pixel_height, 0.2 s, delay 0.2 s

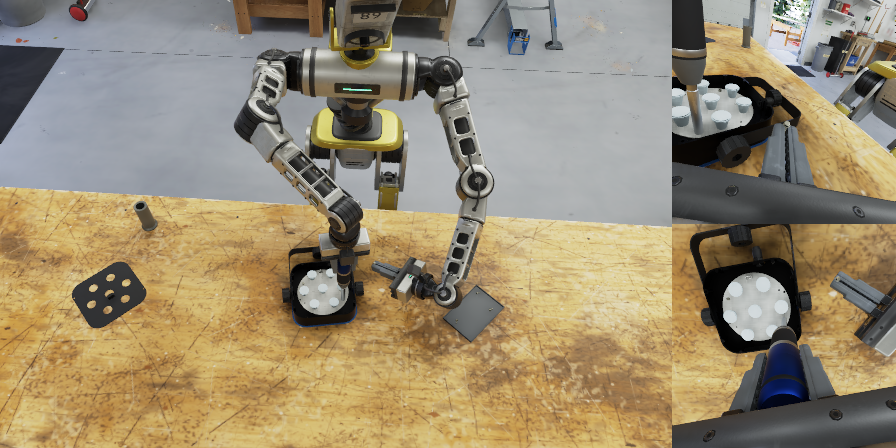R 15 1045 636, 0 100 0, 99 0 17, 34. L 107 1159 704, -80 24 55, 57 0 82, 2. Base. Camera 1245, 0 81 59, 100 0 0

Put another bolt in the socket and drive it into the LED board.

R343265203500500500490 L376266085500500500498 B500500500
